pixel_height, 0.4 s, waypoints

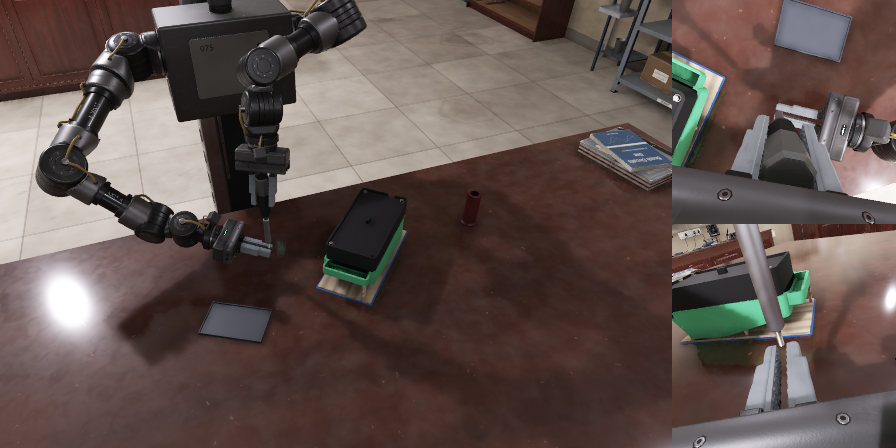R -172 848 915, 97 19 -16, -16 0 -99, 8. L -165 686 908, -5 97 -24, -99 -1 16, 29. Base. Camera 922, 0 64 77, 100 0 0

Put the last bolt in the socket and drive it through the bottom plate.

R266249074500500500501 L263196243500500500471 B500500500
